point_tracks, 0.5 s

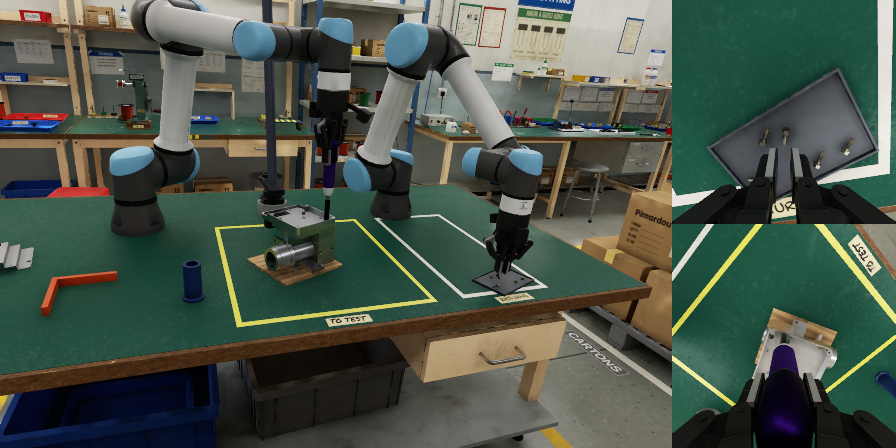R -14 -171 1095, -5 93 37, -45 31 -84, 34. L 435 105 1178, -7 93 36, 99 1 15, 11. Camera 544, 7 -93 -36
0: (331.9, 101.5, 1.051)
1: (334.3, 150.5, 1.117)
2: (324.2, 154.4, 1.072)
10: (511.6, 220.4, 1.134)
11: (507.6, 263.3, 1.180)
12: (496.5, 263.3, 1.175)

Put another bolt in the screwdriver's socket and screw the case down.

0: (331.3, 102.2, 1.053)
1: (333.0, 151.4, 1.115)
2: (324.7, 154.6, 1.078)
